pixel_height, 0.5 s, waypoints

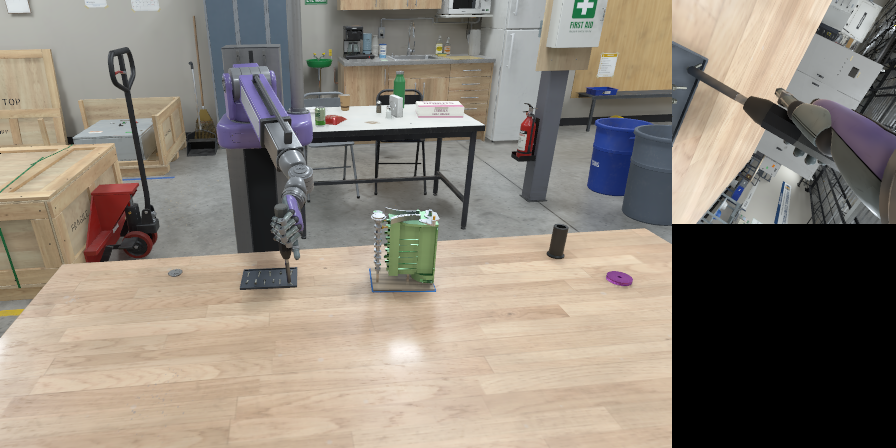R -171 513 1018, -73 33 -60, 66 8 -75, 0, tips 65 96 79, 22 47 91, 5 38 86, -11 35 81, -28 43 77. Base. Camera 659, -1 42 91, 100 1 0

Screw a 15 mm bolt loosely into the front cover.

R268241146500500500500t499499501i500498496m500498494r500499496l500499498 B500499500
